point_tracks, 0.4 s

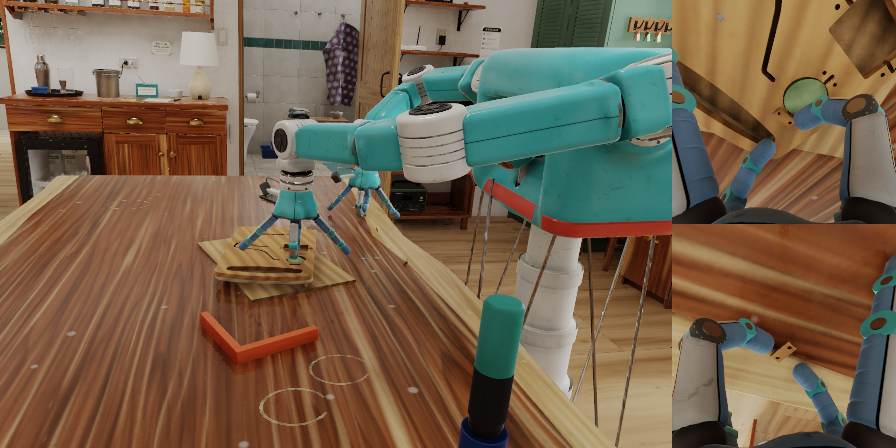R 70 -27 1417, -5 95 30, 26 -28 92, 26, tips 0 -20 111, 90 0 114, 0 20 111, -92 0 112. L -76 56 988, -5 95 31, -1 -31 95, 26, tips 0 19 111, 96 0 109, 0 -20 111, -96 0 109. Base. Camera 1166, 5 -95 -30
0: (364.3, 168.7, 1.381)
1: (359.5, 215.3, 1.396)
2: (363.2, 210.7, 1.439)
3: (0.000, -0.020, 0.111)
4: (0.090, 0.000, 0.114)
5: (0.000, 0.020, 0.111)
6: (-0.092, 0.000, 0.112)
10: (295.5, 190.6, 0.952)
11: (294.7, 248.9, 1.010)
12: (293.0, 257.7, 0.967)
13: (0.000, 0.019, 0.111)
14: (0.096, 0.000, 0.109)
15: (0.000, -0.020, 0.111)
16: (-0.096, 0.000, 0.109)
base: (0.000, 0.000, 0.000)

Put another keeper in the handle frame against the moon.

0: (364.0, 172.0, 1.384)
1: (359.2, 218.4, 1.399)
2: (362.9, 213.8, 1.441)
3: (0.000, -0.020, 0.112)
4: (0.093, 0.000, 0.111)
6: (-0.096, 0.000, 0.108)
10: (295.4, 190.6, 0.952)
11: (294.6, 248.9, 1.010)
12: (293.0, 257.7, 0.967)
13: (0.000, 0.020, 0.111)
14: (0.095, 0.000, 0.109)
